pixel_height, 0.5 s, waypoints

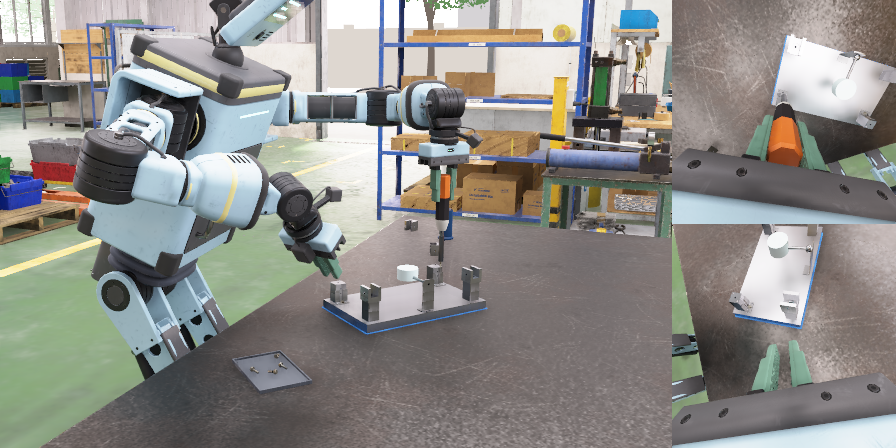R -10 411 1392, 36 79 50, 81 1 -59, 15. L 244 322 1690, 0 100 -1, -86 0 -51, 30. Base. Camera 558, 0 22 97, 100 0 0

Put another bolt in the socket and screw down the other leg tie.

R330269147 L442198227500500500470
